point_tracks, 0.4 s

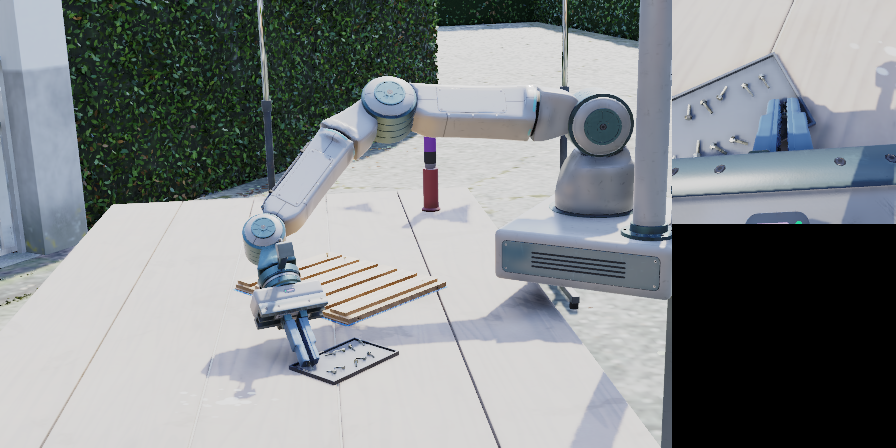R -43 202 1447, 34 79 -52, -91 14 -38, 6. Base. Camera 574, -4 -97 -25
0: (283.0, 290.8, 1.509)
1: (315.0, 353.9, 1.452)
2: (299.2, 357.2, 1.442)
base: (0.000, 0.000, 0.000)

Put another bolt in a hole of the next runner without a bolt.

0: (282.8, 275.4, 1.506)
1: (313.0, 338.7, 1.448)
2: (300.8, 341.1, 1.441)
